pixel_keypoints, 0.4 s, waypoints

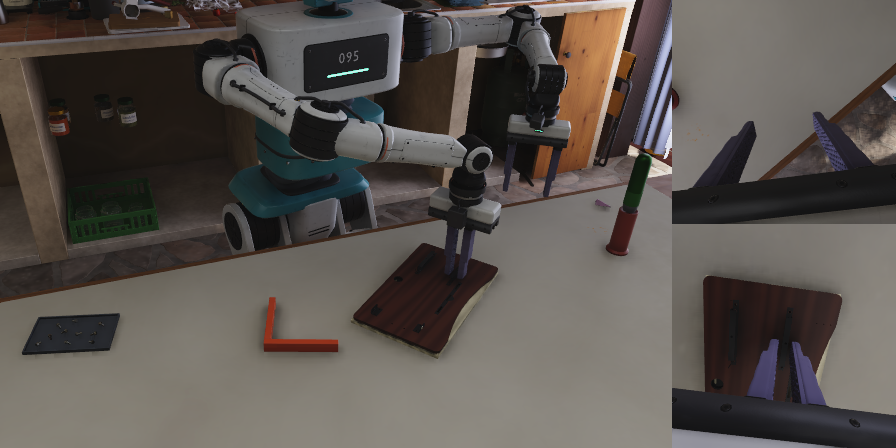R 246 93 1285, -1 86 52, 84 29 -46, 17. L 442 -84 1456, -3 86 52, -97 -16 21, 80. Base. Camera 774, 2 -85 -52

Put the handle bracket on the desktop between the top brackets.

R611473478588541488622560471 L728373527698443514737439538 B500500500
